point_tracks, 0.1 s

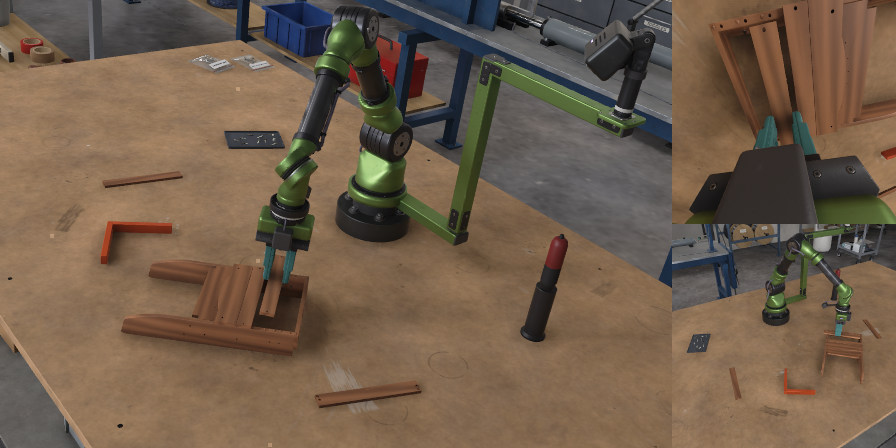R -108 88 1503, -19 84 51, -98 -20 -3, 25. Camera 1696, 11 -85 -51
0: (286.4, 216.0, 1.442)
1: (288.2, 273.7, 1.504)
2: (264.3, 268.8, 1.503)

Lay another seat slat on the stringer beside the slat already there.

0: (281.3, 217.0, 1.447)
1: (276.2, 273.2, 1.508)
2: (265.5, 271.0, 1.507)
